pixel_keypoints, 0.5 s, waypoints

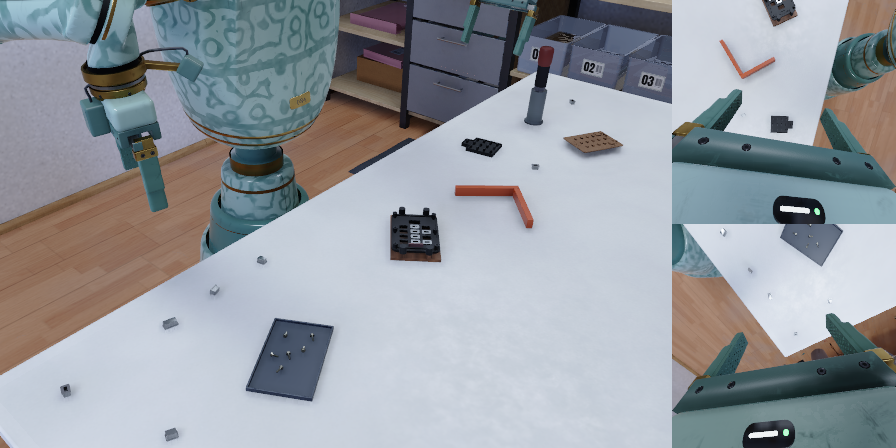R -242 -57 793, 5 82 58, 50 48 -72, 110. L 317 -369 1283, -28 93 24, -75 -37 55, 110. Base. Camera 1446, 0 -83 -55

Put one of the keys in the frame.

R255316501274414503277489492 L674144500626220501682240501
